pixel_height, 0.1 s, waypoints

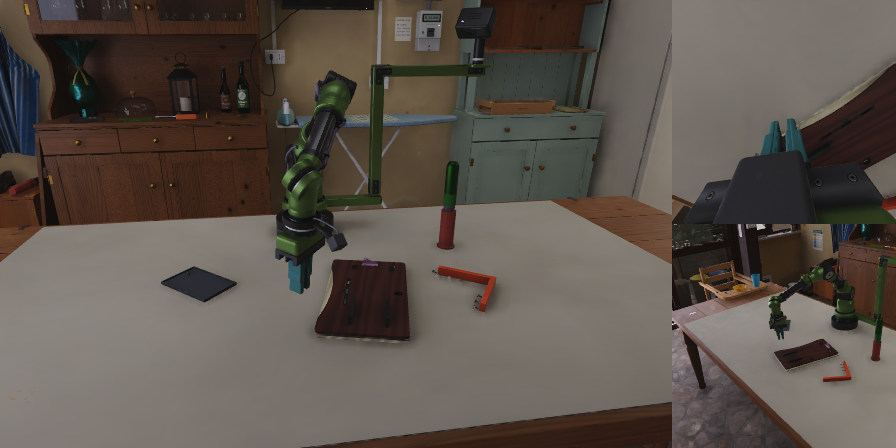R -72 429 784, -7 99 12, 51 -7 86, 10. Camera 507, 0 36 93, 100 0 0

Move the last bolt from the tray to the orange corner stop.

R285281078500504502500
